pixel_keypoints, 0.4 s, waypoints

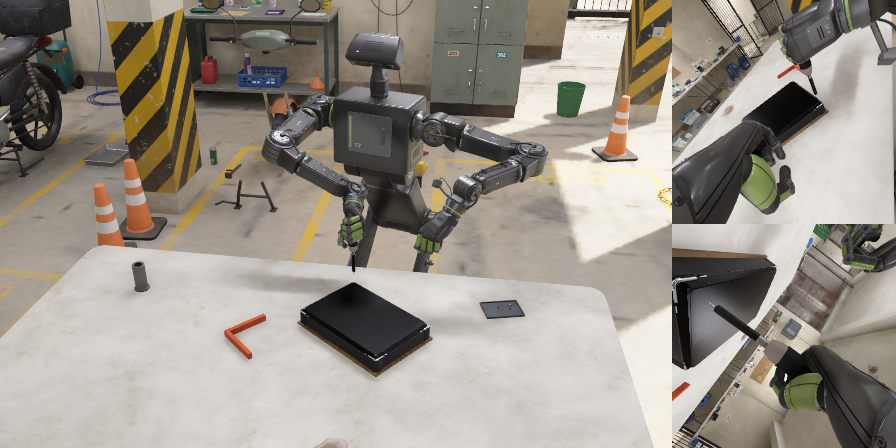R 4 48 1873, -68 45 -57, 73 36 -59, 0, tips 35 62 103, 20 36 69, 5 34 70, -9 31 65, -22 31 60. L 271 85 1934, -7 83 55, 80 -28 53, 2, tips 17 -34 106, 18 -60 108, 6 -44 74, -10 -40 66, -21 -39 59. Base. Camera 1147, -1 -88 -47

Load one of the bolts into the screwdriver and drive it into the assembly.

R529499502501525500506529501t500503499i500509490m500512488r500511484l502509490 L606486503605536501598541499t500500500i500500500m500500500r500500500l500500500 B500500500
